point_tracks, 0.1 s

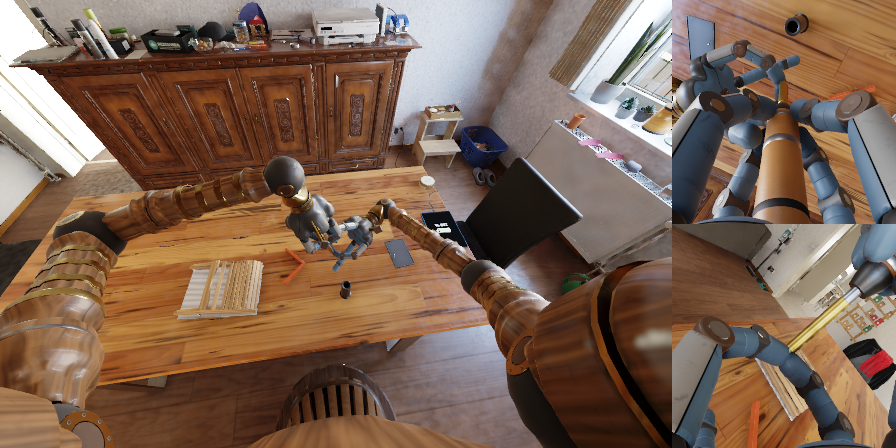R -14 101 823, -73 57 -37, -68 -58 46, 0, tips 0 -8 163, 131 0 169, 0 7 163, -131 0 169. L -40 42 726, 23 49 84, -30 86 -42, 23, tips 0 21 178, 23 0 179, 0 -22 178, -20 1 178. Base. Camera 992, 0 -61 -79
0: (355.3, 232.0, 0.867)
1: (333.0, 253.9, 0.819)
2: (329.2, 250.3, 0.828)
3: (0.000, -0.008, 0.163)
4: (0.131, 0.000, 0.169)
5: (0.000, 0.007, 0.163)
6: (-0.131, 0.000, 0.169)
10: (309.2, 216.3, 0.626)
11: (319.6, 242.9, 0.717)
12: (324.1, 230.4, 0.735)
13: (0.000, 0.021, 0.178)
14: (0.023, 0.000, 0.179)
15: (0.000, -0.022, 0.178)
16: (-0.020, 0.001, 0.178)
base: (0.000, 0.000, 0.000)

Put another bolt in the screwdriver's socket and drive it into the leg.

0: (355.7, 232.2, 0.865)
1: (333.3, 254.2, 0.817)
2: (329.5, 250.5, 0.826)
3: (0.000, -0.006, 0.161)
5: (0.001, 0.005, 0.161)
10: (309.6, 216.9, 0.625)
11: (320.8, 241.2, 0.719)
12: (323.7, 233.0, 0.731)
13: (0.003, 0.000, 0.165)
14: (-0.010, 0.001, 0.158)
15: (0.001, 0.007, 0.159)
16: (0.005, 0.001, 0.162)
